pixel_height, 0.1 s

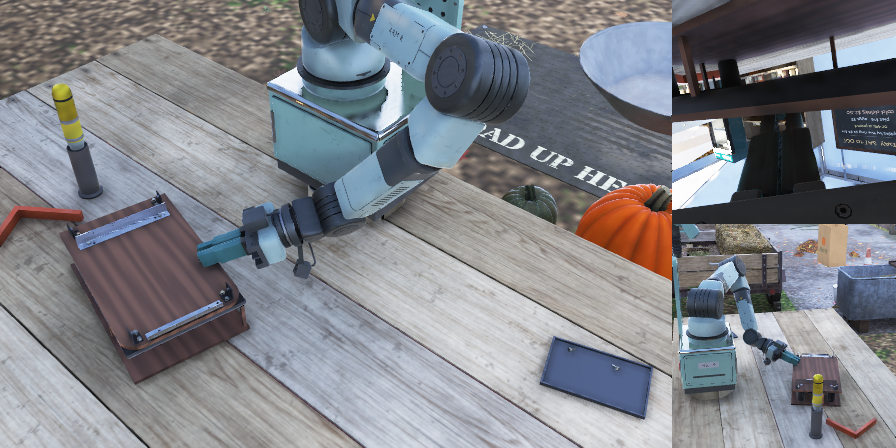R -214 779 824, -95 28 -15, 16 1 -99, 6. Camera 871, -1 66 75, 100 1 0

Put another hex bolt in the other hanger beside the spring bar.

R203250100504500476494
